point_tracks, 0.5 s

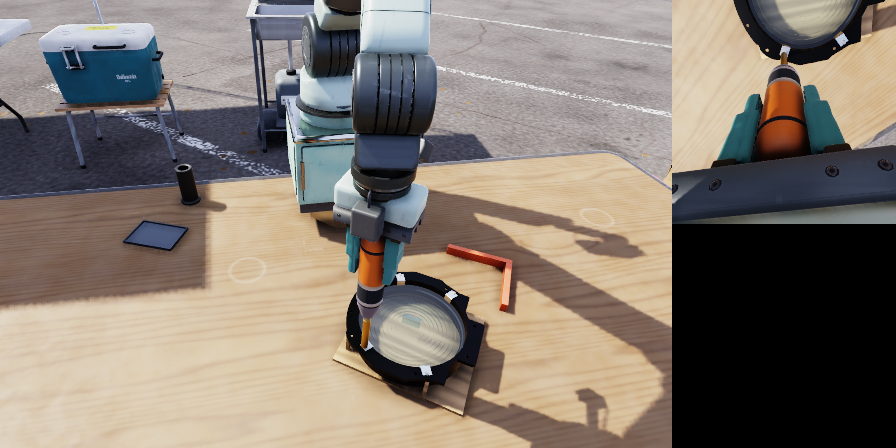R 48 53 520, -2 78 62, 89 29 -34, 37. Camera 591, 2 -79 -62
0: (380.5, 185.8, 0.445)
1: (352.0, 257.3, 0.529)
2: (392.8, 271.7, 0.510)

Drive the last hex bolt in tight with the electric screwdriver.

0: (379.8, 190.3, 0.449)
1: (355.3, 261.7, 0.532)
2: (388.5, 273.5, 0.516)
